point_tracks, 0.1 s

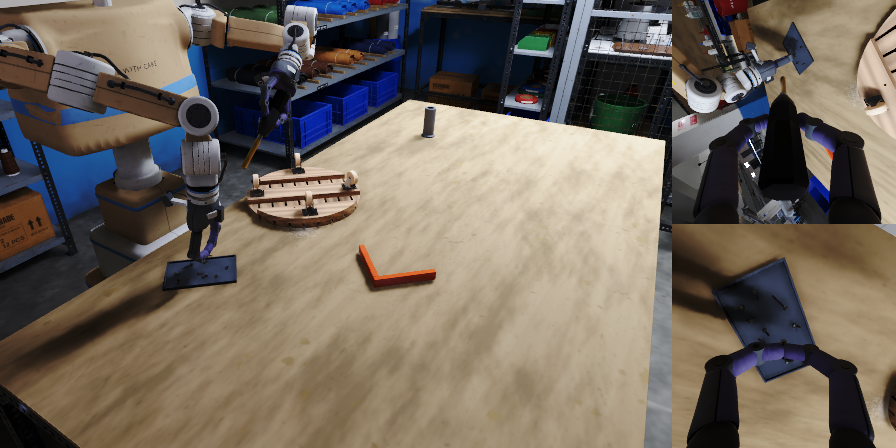R -274 67 998, -12 80 58, 25 -54 80, 0, tips 0 -7 130, 0 5 130. L -148 -243 1076, -21 89 -41, 37 46 81, 26, tips 0 21 145, 0 -22 145. Base. Camera 606, 0 -86 -51
0: (202.8, 208.0, 0.928)
1: (203.1, 257.6, 0.990)
2: (207.5, 252.0, 1.006)
3: (0.000, -0.007, 0.130)
4: (0.000, 0.005, 0.130)
10: (283.6, 76.0, 1.125)
11: (274.8, 122.5, 1.095)
12: (265.2, 109.6, 1.058)
13: (0.000, 0.021, 0.145)
14: (0.000, -0.022, 0.145)
base: (0.000, 0.000, 0.000)

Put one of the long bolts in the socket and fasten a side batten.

0: (200.8, 210.2, 0.921)
1: (200.8, 257.4, 0.990)
2: (207.5, 252.2, 1.004)
3: (0.000, -0.005, 0.129)
4: (0.000, 0.000, 0.127)
10: (283.4, 75.4, 1.125)
11: (273.1, 119.9, 1.088)
12: (266.6, 111.2, 1.063)
13: (0.000, -0.010, 0.129)
14: (0.000, 0.024, 0.118)
